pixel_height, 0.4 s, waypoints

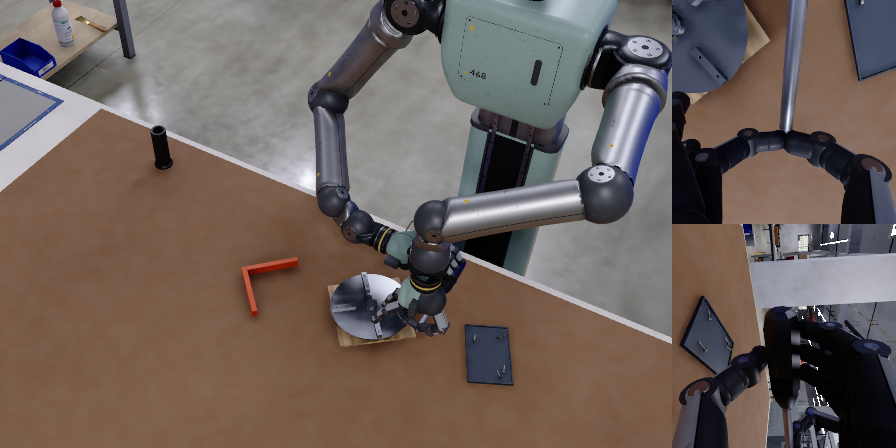R 276 1341 1124, 84 0 -54, 1 -100 2, 23, tips 0 -21 145, 23 19 146, 0 19 146, -23 19 147. L 196 1344 975, 0 100 0, 86 0 -50, 0, tips 0 8 129, 23 -84 142, 0 -6 131, -23 -84 142. Base. Camera 1477, 2 73 68, 100 -2 0

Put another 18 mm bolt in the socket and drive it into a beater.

R449271137500501500485t500526489i500483494m500486495r500486495 L417327133500500500500t500498499i500500500m500504497r500500500 B500500500
